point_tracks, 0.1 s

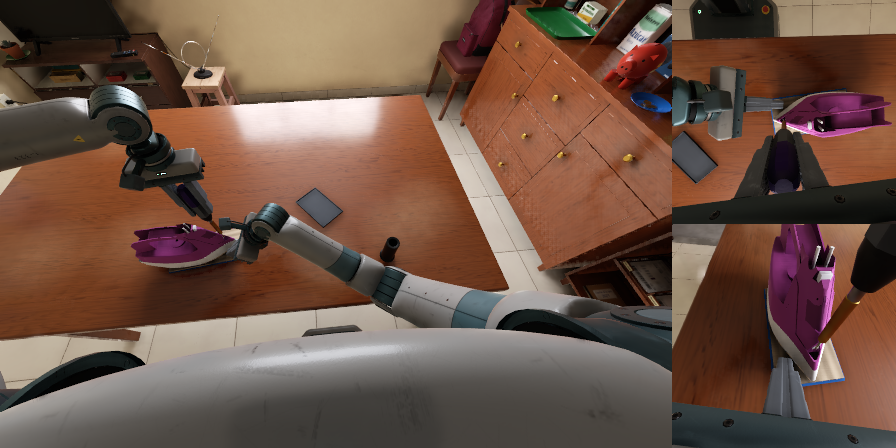R -320 87 740, -65 36 67, 5 -87 50, 0. L -342 -38 606, 1 52 85, -98 19 -11, 29. Base. Camera 715, 0 -50 -86
0: (246.5, 239.2, 0.659)
1: (230.1, 254.3, 0.735)
2: (231.8, 248.3, 0.745)
10: (171.6, 174.9, 0.504)
11: (189.3, 209.6, 0.603)
12: (209.5, 206.1, 0.609)
base: (0.000, 0.000, 0.000)

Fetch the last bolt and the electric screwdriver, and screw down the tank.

0: (246.5, 239.3, 0.659)
1: (230.1, 254.4, 0.735)
2: (231.8, 248.3, 0.745)
10: (171.3, 174.6, 0.503)
11: (191.2, 209.0, 0.603)
12: (207.3, 206.2, 0.607)
